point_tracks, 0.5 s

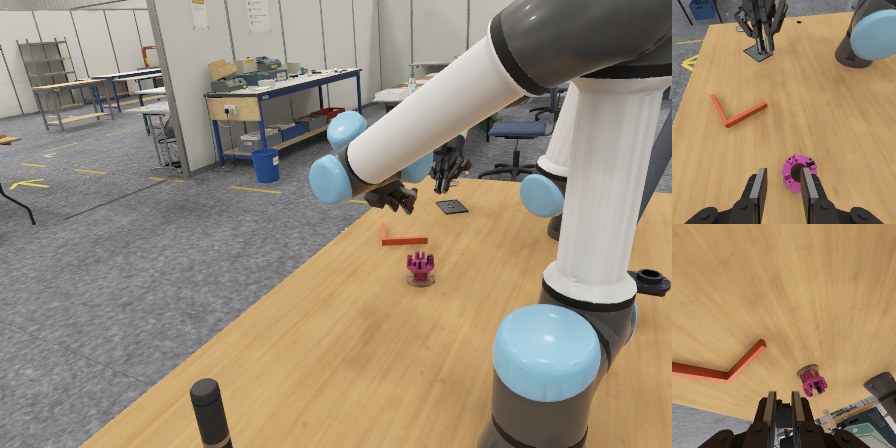R 306 -112 1323, -25 94 -23, 61 -3 -79, 13. L 146 -43 1052, 45 45 77, 79 20 -58, 31. Camera 586, -8 -92 -38
0: (449.6, 146.3, 1.350)
1: (436.9, 184.6, 1.336)
2: (446.2, 183.5, 1.310)
10: (378.8, 176.2, 0.959)
11: (408.6, 206.0, 1.037)
12: (389.4, 202.1, 1.066)

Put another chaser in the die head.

0: (435.6, 154.6, 1.288)
1: (419.8, 190.8, 1.252)
2: (430.0, 191.5, 1.237)
10: (393.0, 170.0, 1.030)
11: (418.6, 190.2, 1.120)
12: (399.2, 188.3, 1.144)
